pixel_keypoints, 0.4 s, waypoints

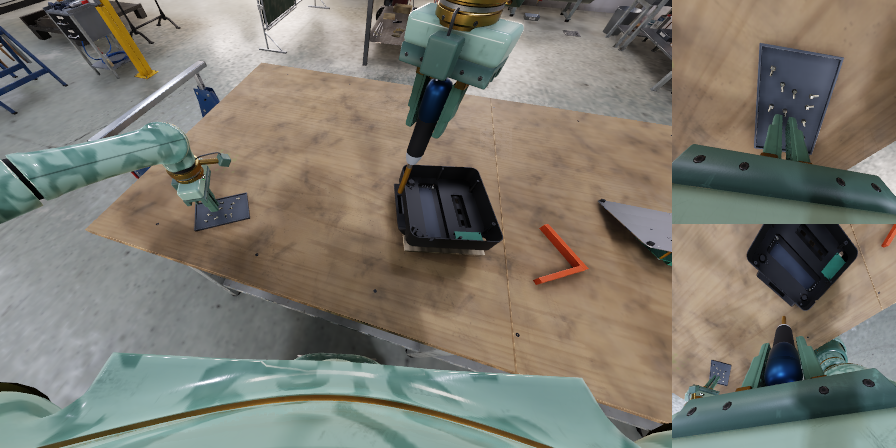R 136 -154 338, 0 53 85, 76 55 -35, 35. L -344 -52 628, 0 53 85, 22 83 -52, 7. Base. Head 3 58. Camera 531, 0 -53 -85

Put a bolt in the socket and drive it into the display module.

R627192498576337495602356505 L357429518379480512380466518 B500501500 E497499
